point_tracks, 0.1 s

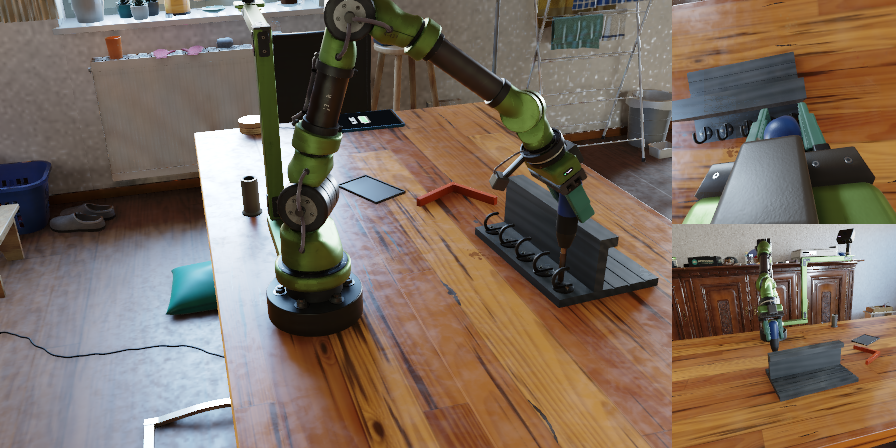R 410 -29 1205, 55 68 50, 30 39 -87, 40. Camera 1447, -4 -90 -44
0: (546.9, 155.5, 1.146)
1: (564.4, 199.9, 1.231)
2: (585.5, 212.9, 1.179)

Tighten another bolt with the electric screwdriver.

0: (546.4, 157.5, 1.149)
1: (570.7, 205.9, 1.217)
2: (577.7, 210.3, 1.200)
